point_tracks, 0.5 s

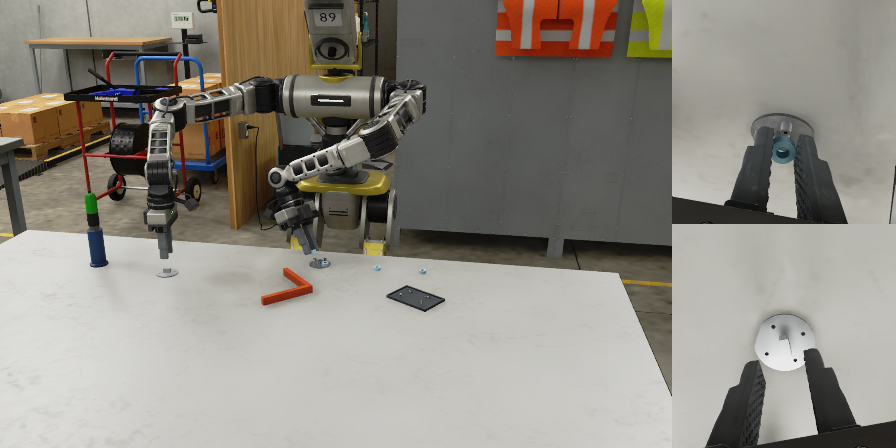R -436 70 1734, 0 94 33, -3 33 -94, 30. L -68 66 1810, 37 93 -4, 68 -25 70, 17. Base. Camera 697, -1 -94 -33
0: (161.0, 205.8, 1.695)
1: (167.8, 246.7, 1.758)
2: (162.6, 254.0, 1.711)
10: (292.8, 206.3, 1.815)
11: (314.3, 245.9, 1.823)
12: (304.7, 249.7, 1.797)
base: (0.000, 0.000, 0.000)

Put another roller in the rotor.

0: (161.1, 205.8, 1.695)
1: (167.9, 246.7, 1.758)
2: (162.7, 254.0, 1.711)
10: (293.9, 211.1, 1.819)
11: (313.0, 251.5, 1.821)
12: (307.7, 253.5, 1.807)
